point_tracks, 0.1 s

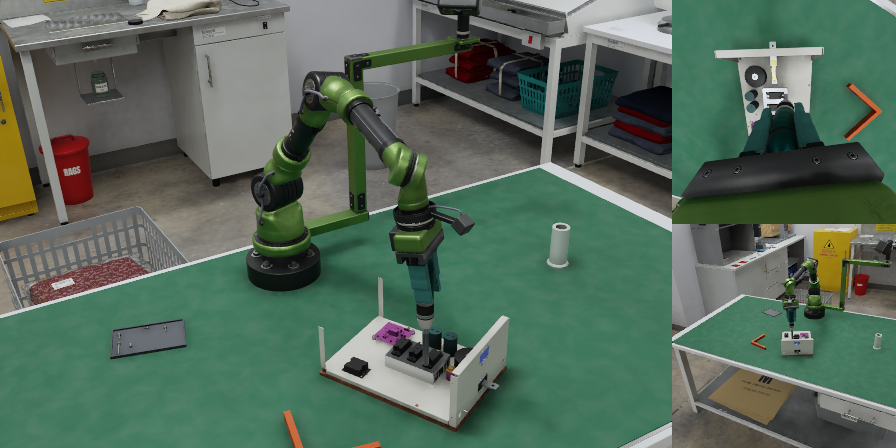R 154 111 1284, 19 90 38, -44 43 -79, 30. Camera 905, -4 -89 -46
0: (416.0, 224.4, 1.238)
1: (431.8, 281.6, 1.304)
2: (421.4, 296.3, 1.264)

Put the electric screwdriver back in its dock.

0: (415.8, 216.1, 1.233)
1: (428.6, 278.2, 1.286)
2: (424.4, 284.1, 1.270)
